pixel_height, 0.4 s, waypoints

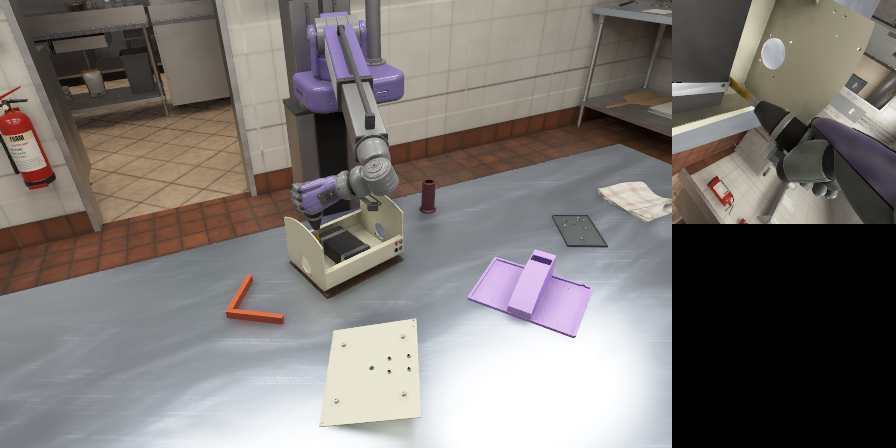R -131 542 992, -63 18 76, -71 27 -65, 0, tips 37 65 102, 19 31 75, 6 29 74, -8 26 68, -19 28 64. Base. Camera 711, -3 53 84, 100 6 0

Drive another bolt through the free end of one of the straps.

R294190185499500500500t497510494i501500477m500499499r499502484l502500499 B501500500
